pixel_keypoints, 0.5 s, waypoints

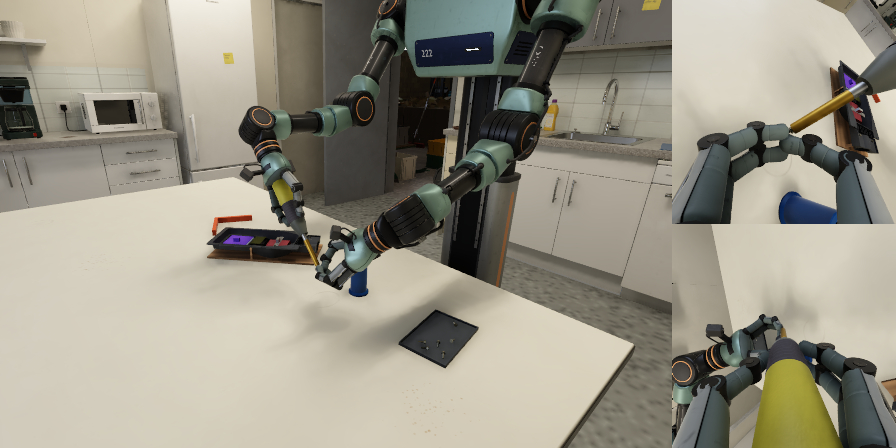R -90 -21 815, 41 89 -21, -48 40 78, 28, tips 0 -22 145, 12 23 146, -12 23 146. L -33 101 789, -70 47 53, 1 -75 67, 0, tips 0 4 129, 12 -4 130, -12 -3 129. Base. Camera 1221, 0 -94 -35

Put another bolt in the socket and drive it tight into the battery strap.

R438416500462480508455490492t500523490i500480493m500481494 L525533500484563500484575500t500495496i500506497m500503499 B500500500
